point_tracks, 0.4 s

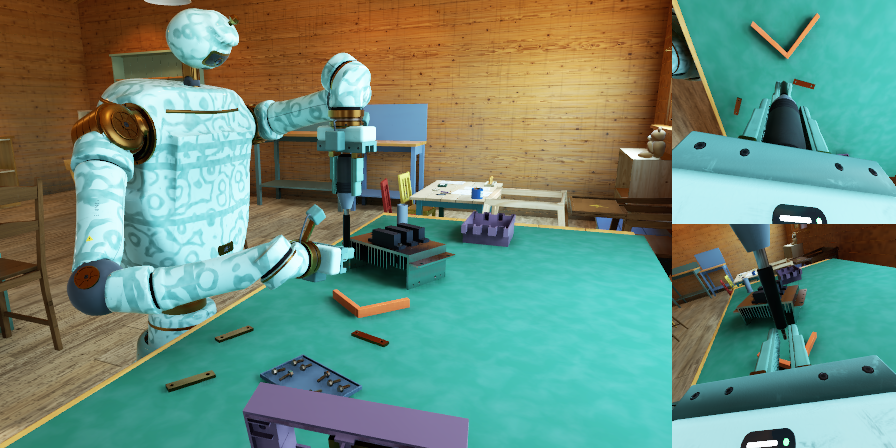R 16 57 990, 56 -3 83, 82 12 -55, 14. L 20 -70 970, 1 97 23, 78 14 -61, 37. Base. Camera 445, -1 -97 -23
0: (306.7, 256.6, 0.891)
1: (335.9, 250.1, 1.000)
2: (349.8, 252.7, 0.981)
10: (345.0, 125.6, 0.942)
11: (357.1, 188.9, 0.952)
12: (334.1, 186.2, 0.987)
base: (0.000, 0.000, 0.000)

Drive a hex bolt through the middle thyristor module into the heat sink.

0: (298.6, 257.9, 0.867)
1: (328.9, 255.8, 0.976)
2: (343.0, 258.7, 0.958)
10: (345.0, 124.7, 0.942)
11: (355.0, 187.8, 0.956)
12: (336.0, 185.6, 0.984)
